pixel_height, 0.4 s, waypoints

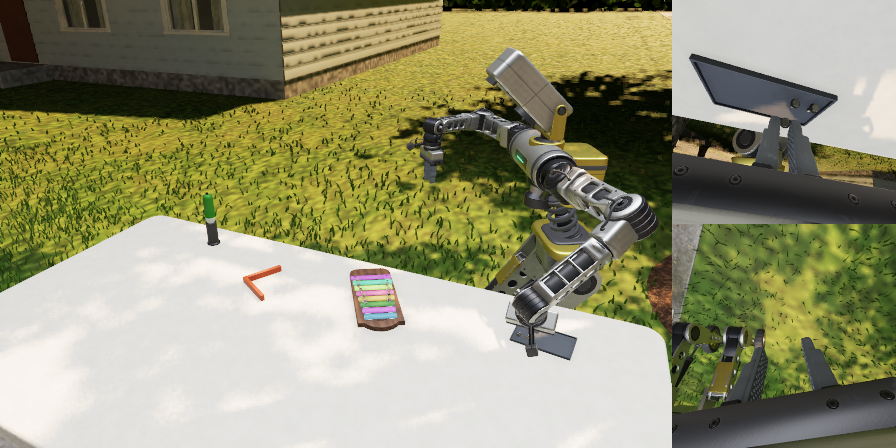R 359 681 1839, -1 100 0, -25 0 97, 40. L 489 789 1022, 34 74 58, -87 1 50, 11. Base. Camera 835, -1 43 90, 100 2 0

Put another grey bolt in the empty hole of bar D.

R428177153 L476304050452493514497 B500500500
